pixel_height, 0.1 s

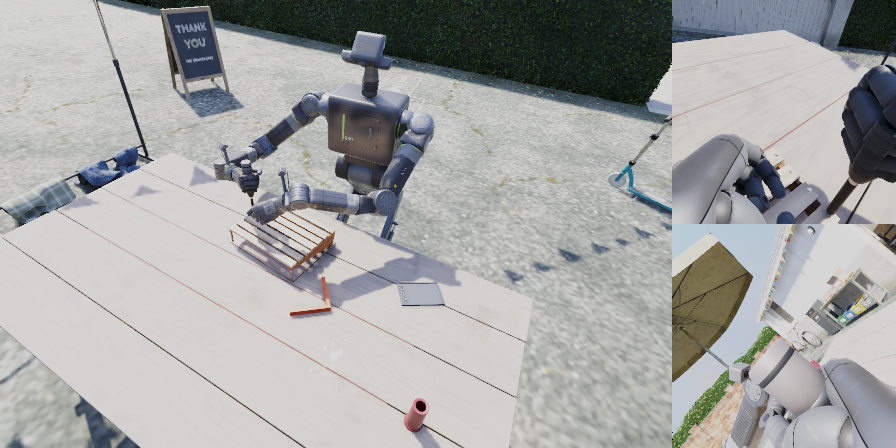R -220 702 1077, 99 -9 -5, -6 -14 -99, 0, tips 36 63 103, 20 35 71, 6 34 71, -9 30 67, -21 28 65. L -239 815 1017, -29 70 65, 87 -9 49, 5, tips 17 -33 106, 18 -61 108, 6 -43 74, -10 -40 66, -22 -39 59. Base. Camera 948, 3 65 76, 100 -5 0

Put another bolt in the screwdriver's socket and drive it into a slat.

R264177243500500499500t498503498i502510485m500509488r499513485l500511481 L259210133500500500501t500499500i500500500m500500500r500500500l500500499 B500500500
